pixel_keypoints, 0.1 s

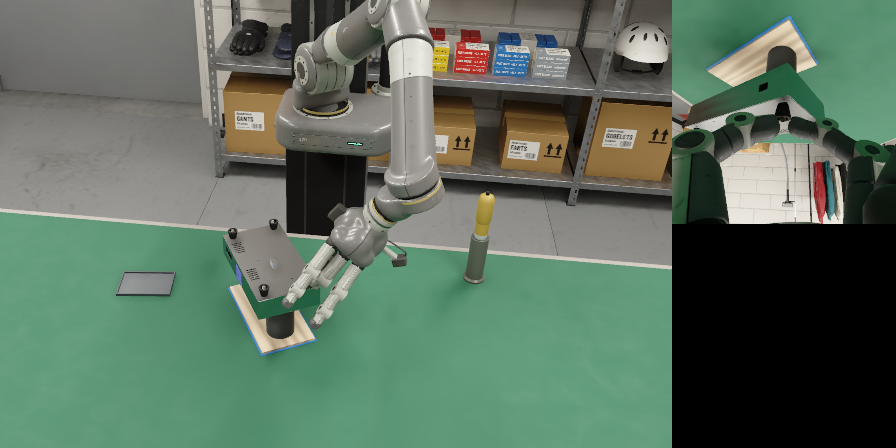R -38 92 1399, -61 57 54, -21 54 -81, 7, tips 0 -16 158, 30 124 157, 0 14 160, -30 122 159. Base. Camera 1031, 3 -83 -56

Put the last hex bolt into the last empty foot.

R516519502479564503475580500t500500500i500500500m500500500r500504496 B500500500
